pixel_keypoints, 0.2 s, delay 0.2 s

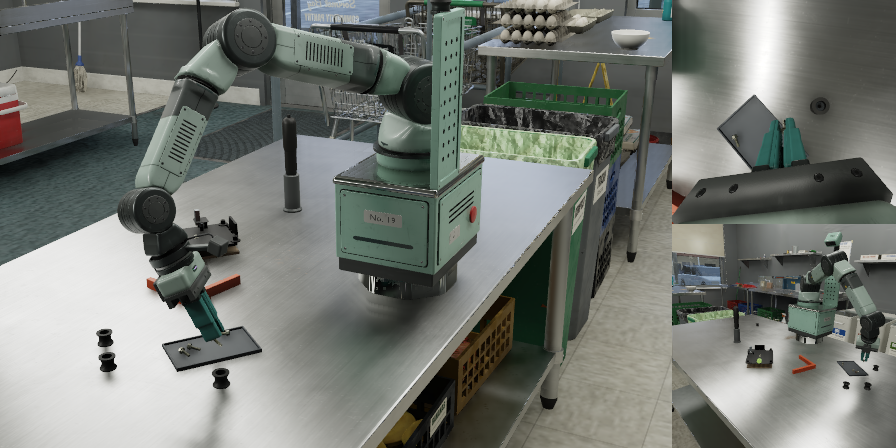R -202 173 1408, 42 87 27, -12 35 -93, 8. Camera 713, -2 -94 -35

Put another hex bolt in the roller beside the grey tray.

R367559476382656481379666484
